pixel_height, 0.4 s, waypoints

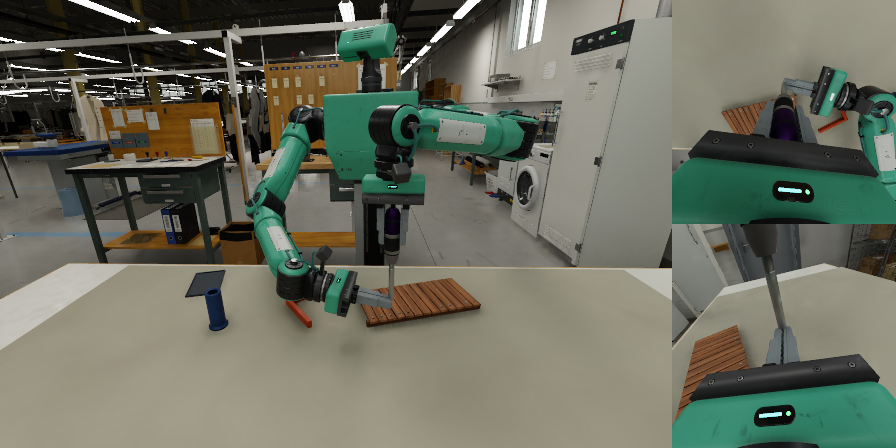R 92 388 594, 96 17 -21, -22 0 -98, 1. L 101 241 591, 0 100 0, -98 0 22, 29. Base. Camera 515, -1 33 94, 100 4 0

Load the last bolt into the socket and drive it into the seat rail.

R385301126500500500515 L391236274500500500471 B500500500
